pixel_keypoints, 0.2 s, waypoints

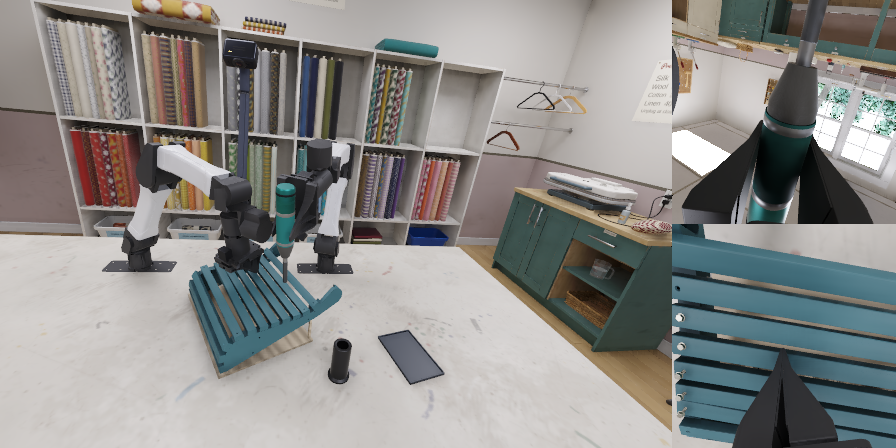R -221 125 836, -2 87 50, 82 30 -49, 0. L -107 21 614, -36 51 -78, 93 25 -27, 37. Camera 556, 11 -92 -37

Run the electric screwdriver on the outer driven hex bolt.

R415510500418563500422567500 L472473500458518502437509498
